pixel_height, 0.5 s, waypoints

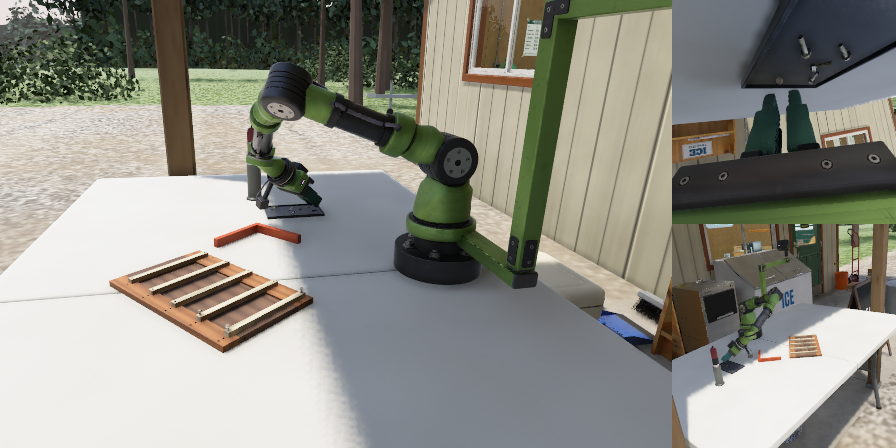R -52 346 1185, 53 64 56, -72 0 69, 12. Camera 382, 1 33 94, 100 -2 0

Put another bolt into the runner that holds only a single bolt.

R313204021499501500500
